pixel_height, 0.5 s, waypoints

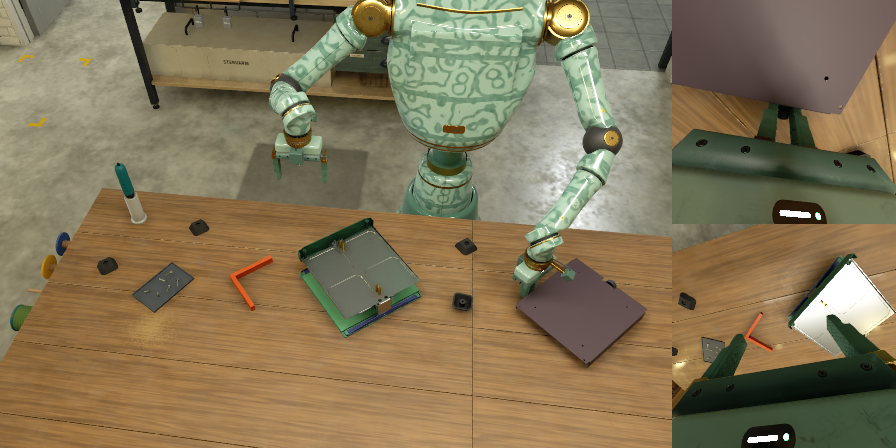R -121 1091 1188, 0 100 0, 99 0 -15, 110. L 477 1362 1006, 0 100 -1, -79 -1 -62, 17. Base. Camera 1385, -2 73 68, 100 3 0

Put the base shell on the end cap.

R300175294 L522279023500517500483
